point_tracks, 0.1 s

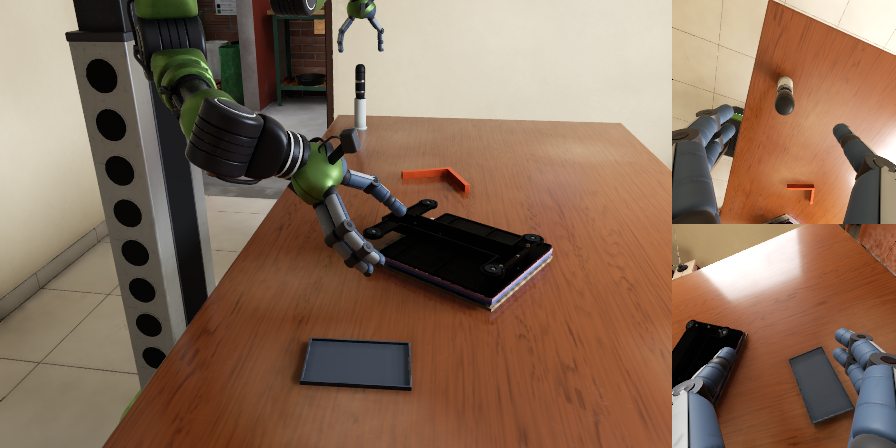R 61 11 725, 74 66 12, -36 53 -77, 109, tips 0 -64 145, 12 63 146, -12 63 147. L 78 -561 1772, 0 91 41, 100 -3 6, 110, tips 0 64 145, 12 -63 147, -12 -63 147. Base. Camera 511, -2 -91 -42
0: (313.7, 168.9, 0.711)
1: (395.9, 206.0, 0.775)
2: (366.8, 260.5, 0.676)
3: (0.000, -0.064, 0.145)
4: (0.012, 0.063, 0.146)
5: (-0.012, 0.063, 0.147)
10: (360.4, 5.5, 1.722)
11: (380.0, 45.9, 1.776)
12: (339.2, 46.2, 1.768)
13: (0.000, 0.064, 0.145)
14: (0.012, -0.063, 0.147)
15: (-0.012, -0.063, 0.147)
base: (0.000, 0.000, 0.000)

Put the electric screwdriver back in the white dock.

done
